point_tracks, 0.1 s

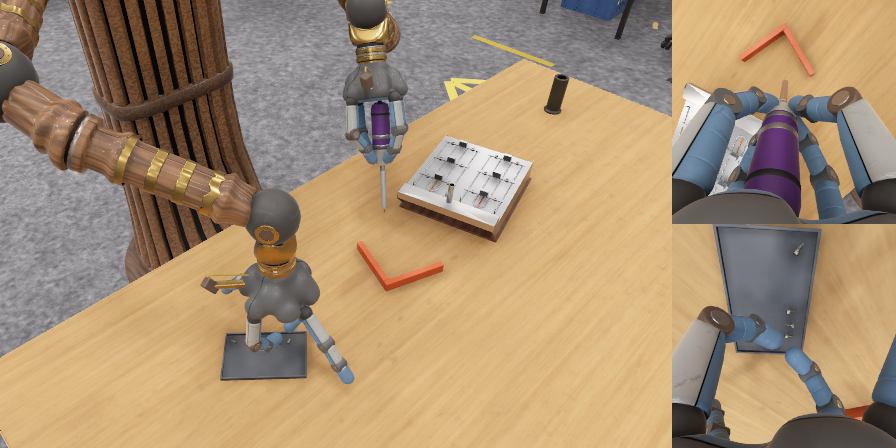R -93 197 1022, -1 73 68, 65 -52 56, 12, tips 0 -16 162, 146 0 157, 0 16 162, -146 0 158. L 90 -139 1162, 11 97 20, -82 20 -54, 19, tips 0 20 177, 21 0 178, 1 -18 177, -17 1 178. Base. Camera 1630, 0 -74 -68
0: (278.3, 289.8, 0.940)
1: (276.1, 340.0, 1.013)
2: (288.7, 328.8, 1.031)
3: (0.000, -0.016, 0.162)
4: (0.146, 0.000, 0.157)
5: (0.000, 0.016, 0.162)
6: (-0.146, 0.000, 0.158)
10: (373.9, 93.3, 1.138)
11: (371.9, 155.4, 1.151)
12: (387.1, 152.7, 1.172)
13: (0.000, 0.020, 0.177)
14: (0.021, 0.000, 0.178)
15: (0.001, -0.018, 0.177)
16: (-0.017, 0.001, 0.178)
base: (0.000, 0.000, 0.000)

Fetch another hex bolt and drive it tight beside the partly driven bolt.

0: (278.3, 289.8, 0.940)
1: (276.1, 340.0, 1.013)
2: (288.7, 328.7, 1.031)
6: (-0.147, 0.000, 0.157)
10: (395.7, 81.2, 1.139)
11: (394.8, 142.5, 1.170)
12: (403.7, 140.4, 1.182)
13: (0.003, 0.003, 0.167)
14: (-0.011, 0.002, 0.155)
15: (0.003, 0.005, 0.161)
16: (0.003, -0.001, 0.165)
